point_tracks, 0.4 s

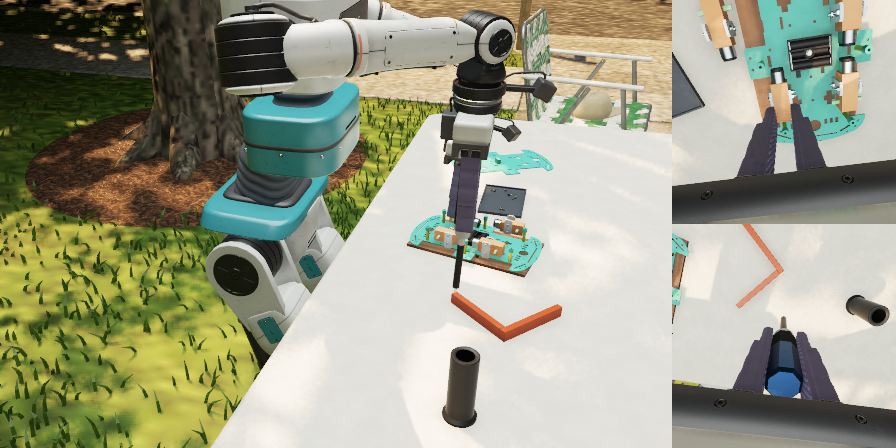R 191 -9 941, 1 88 47, -28 45 -85, 28. L 250 -30 1341, -8 88 47, -51 37 -78, 17. Base. Camera 658, -1 -88 -47
0: (472.8, 139.3, 0.885)
1: (466.7, 209.5, 0.962)
2: (463.3, 224.0, 0.921)
10: (465.0, 155.3, 1.284)
11: (451.6, 211.8, 1.326)
12: (458.2, 205.5, 1.355)
base: (0.000, 0.000, 0.000)

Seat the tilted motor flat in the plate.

0: (472.8, 138.7, 0.885)
1: (466.4, 210.5, 0.957)
2: (463.7, 221.9, 0.925)
10: (464.5, 156.7, 1.280)
11: (452.6, 211.4, 1.331)
12: (456.3, 207.7, 1.347)
